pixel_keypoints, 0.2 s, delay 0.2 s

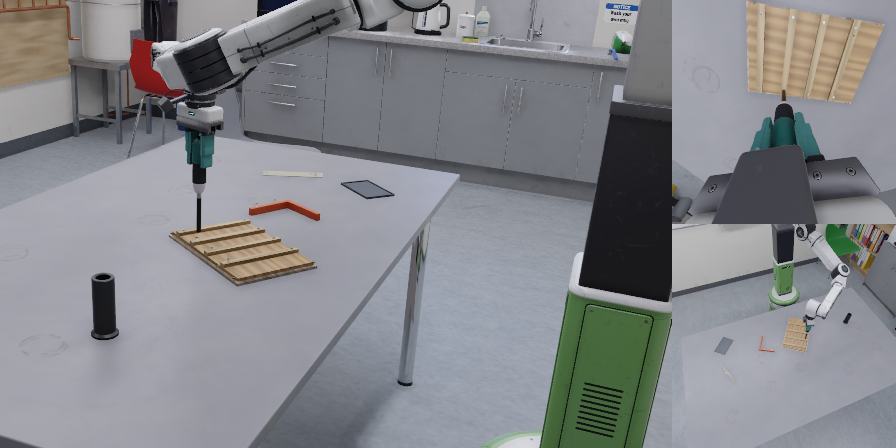R -300 -141 1719, -7 94 34, 81 25 -53, 31. Base. Camera 682, 7 -94 -34

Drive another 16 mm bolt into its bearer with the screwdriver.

R362328499359407495365409504
